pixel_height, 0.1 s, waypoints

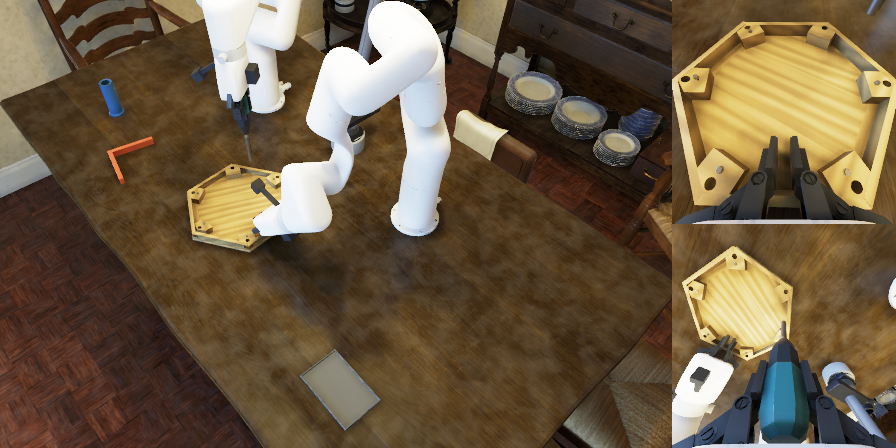R -230 830 1066, 4 100 0, 21 -1 98, 33. L -184 1049 888, -54 67 51, 69 0 72, 13. Camera 1084, 0 77 64, 100 0 0

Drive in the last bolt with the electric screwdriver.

R230101261500500501487 L263220031499500498500
